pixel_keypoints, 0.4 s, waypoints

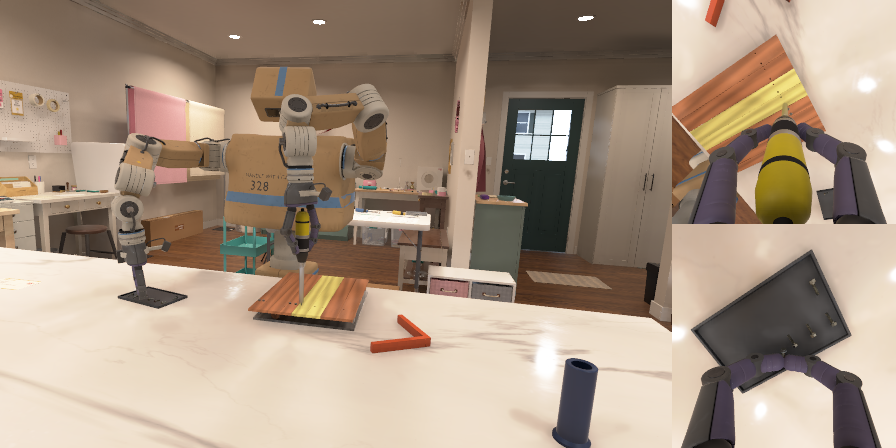R -498 190 1039, 5 98 21, 52 15 -84, 0, tips 0 -8 130, 0 7 129. L -77 51 924, 1 99 16, -63 13 -77, 25, tips 0 22 145, 0 -20 146. Base. Camera 378, 4 -99 -16

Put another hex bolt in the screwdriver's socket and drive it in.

R299542500306607500307610500t500503498i500496498 L464457501461537507470532495t500479491i500534482 B500500500
